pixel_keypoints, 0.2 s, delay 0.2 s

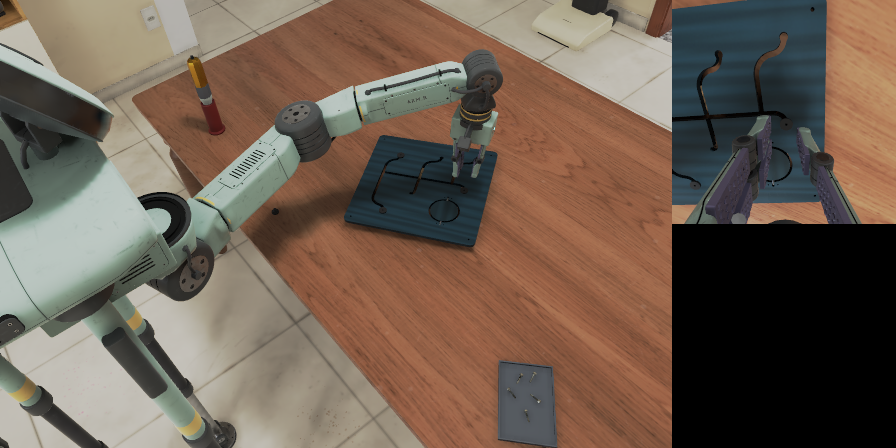R 293 -127 1284, 6 66 75, 91 28 -31, 26. Base. Camera 1014, -11 -64 -76

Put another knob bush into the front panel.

R625353499608410501630420499 B500500500
